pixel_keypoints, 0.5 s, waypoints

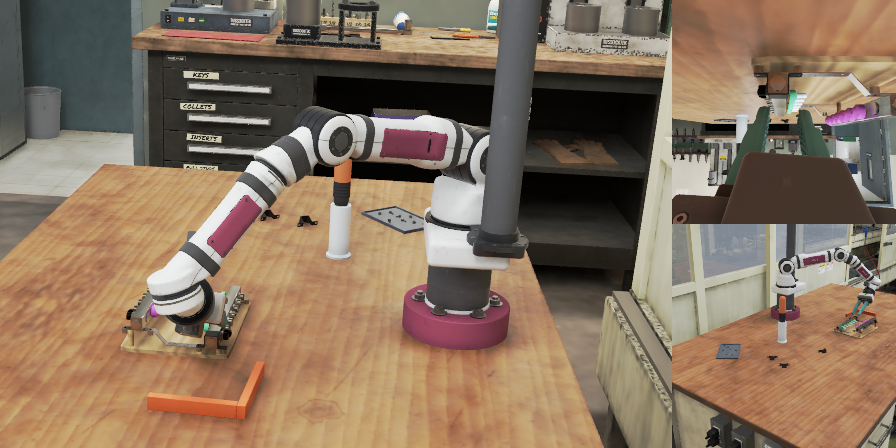R -186 138 1445, 4 24 97, -98 -16 8, 27. Camera 652, 5 -95 -31

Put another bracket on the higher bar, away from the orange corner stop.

R352532542375593530353563537
